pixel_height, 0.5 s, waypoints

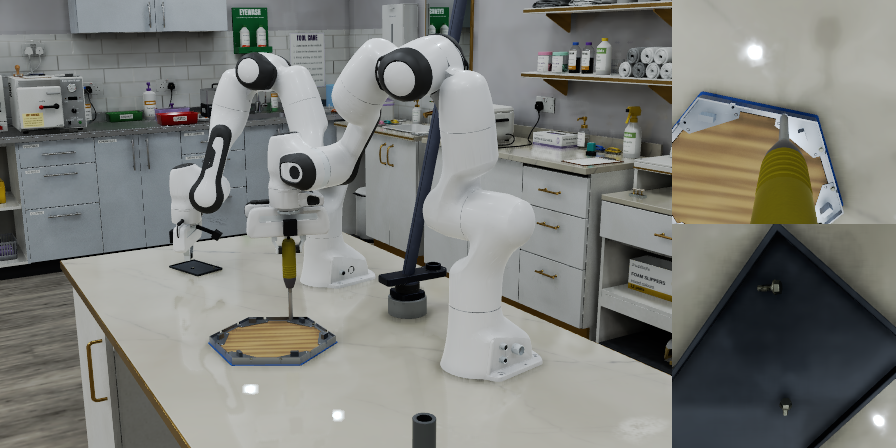R -469 661 2386, 0 100 0, -9 0 -100, 9. L -125 510 1892, 0 100 2, 98 0 18, 34. Camera 707, 0 23 97, 100 2 0

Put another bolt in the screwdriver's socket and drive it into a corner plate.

R188255046500500500501 L288248194500500500493
